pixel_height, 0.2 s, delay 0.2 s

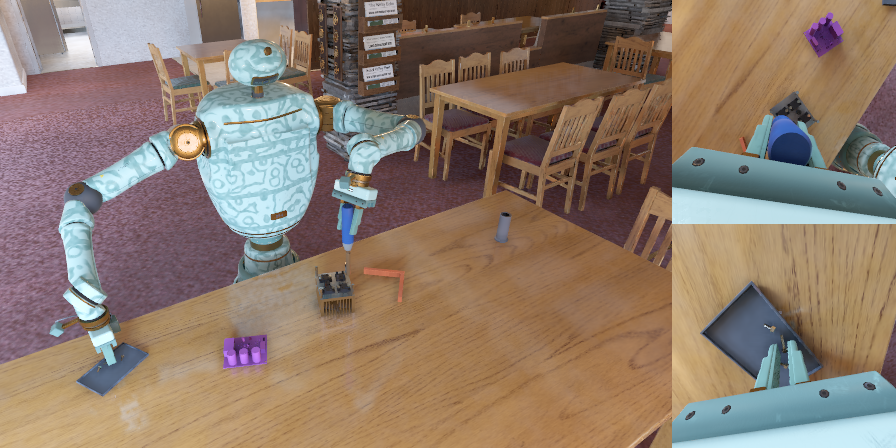R -607 910 848, 0 100 0, -60 0 80, 12. L 18 652 1055, -21 94 -26, -77 0 64, 32. Base. Camera 930, -1 52 85, 100 2 0

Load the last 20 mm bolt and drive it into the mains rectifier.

R105355029 L346226278500500500468
